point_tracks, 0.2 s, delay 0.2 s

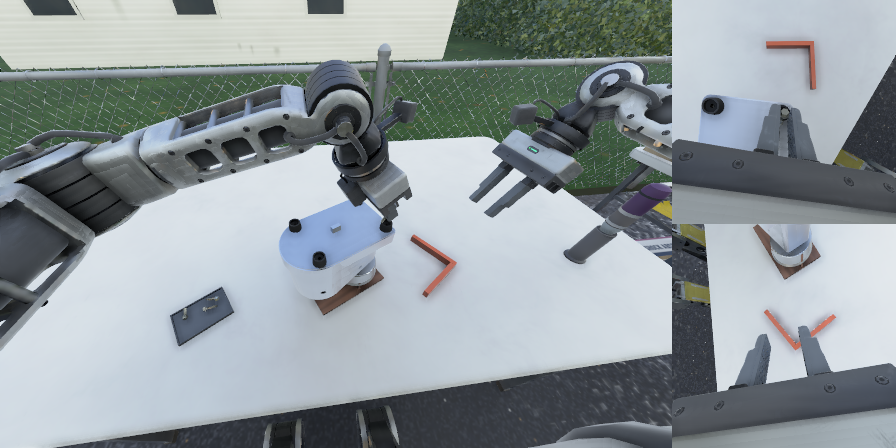R 284 -40 427, -48 69 53, -23 -69 69, 34. L 89 -25 389, 42 46 78, 45 64 -62, 11. Base. Head -7 45. Camera 497, 0 -71 -71
0: (546.1, 147.1, 0.363)
1: (494.3, 211.3, 0.409)
2: (474.8, 193.6, 0.446)
10: (364.4, 162.5, 0.295)
11: (391.6, 214.3, 0.379)
12: (381.2, 203.6, 0.398)
base: (0.000, 0.000, 0.000)
head: (-0.118, 0.786)

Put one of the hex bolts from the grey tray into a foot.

0: (546.2, 147.1, 0.363)
1: (494.3, 211.3, 0.408)
2: (474.8, 193.6, 0.446)
10: (370.5, 166.9, 0.305)
11: (393.7, 214.2, 0.394)
12: (387.0, 207.3, 0.406)
head: (-0.116, 0.788)
